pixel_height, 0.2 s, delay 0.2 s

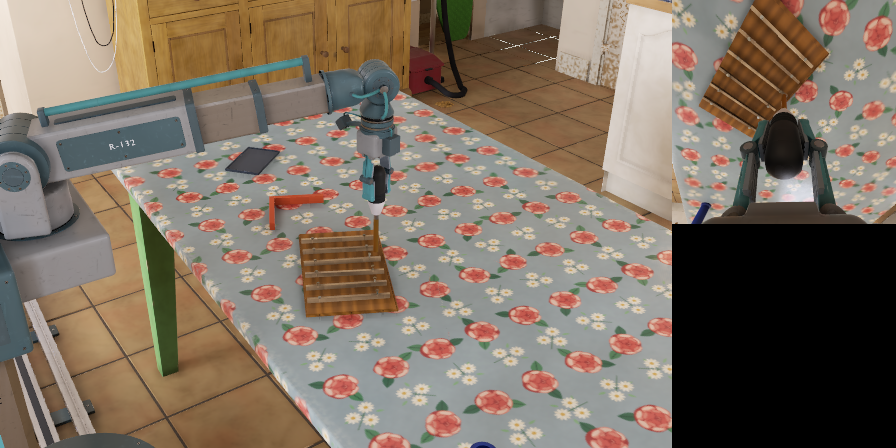R 69 734 1422, 0 100 0, 69 0 73, 36. Base. Camera 914, -1 50 87, 100 2 0

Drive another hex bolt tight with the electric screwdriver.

R369189179500500500484
